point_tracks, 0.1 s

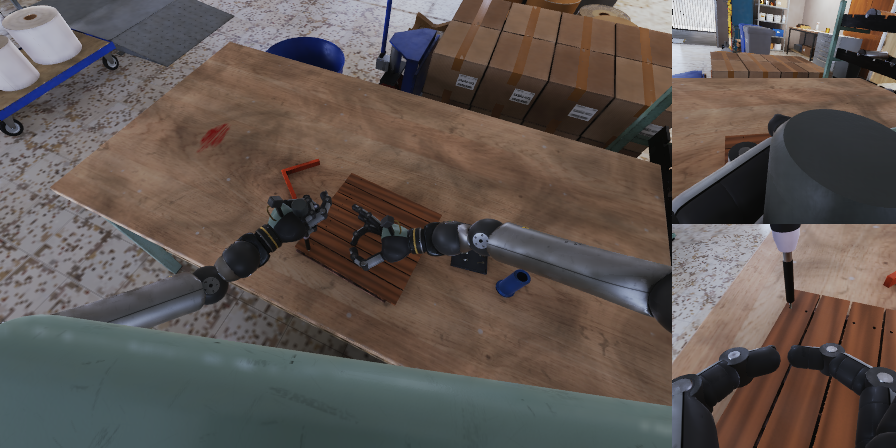R 37 57 743, -91 11 40, 12 -85 52, 5, tips 0 -12 129, 23 102 129, 0 10 131, -23 102 129. L -26 -66 694, 74 -60 32, 67 61 -42, 0, tips 0 -2 138, 23 31 54, 0 16 79, -23 34 49. Base. Camera 769, 0 -52 -86
0: (397.8, 241.5, 0.695)
1: (349.4, 250.2, 0.737)
2: (350.4, 241.4, 0.749)
3: (0.000, -0.012, 0.129)
4: (0.023, 0.102, 0.129)
5: (0.000, 0.010, 0.131)
6: (-0.023, 0.102, 0.129)
10: (283.1, 225.8, 0.656)
11: (326.7, 197.3, 0.690)
12: (321.1, 192.4, 0.699)
13: (0.000, -0.002, 0.138)
14: (0.023, 0.031, 0.054)
15: (0.000, 0.016, 0.079)
16: (-0.023, 0.034, 0.049)
base: (0.000, 0.000, 0.000)

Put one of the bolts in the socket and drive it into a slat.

0: (397.8, 241.5, 0.695)
1: (349.4, 250.2, 0.737)
2: (350.4, 241.4, 0.750)
4: (0.023, 0.103, 0.129)
10: (282.3, 226.4, 0.656)
11: (326.1, 197.9, 0.690)
12: (320.4, 193.0, 0.698)
13: (0.000, -0.017, 0.130)
14: (0.023, -0.010, 0.020)
15: (0.000, -0.011, 0.018)
16: (-0.023, -0.013, 0.019)
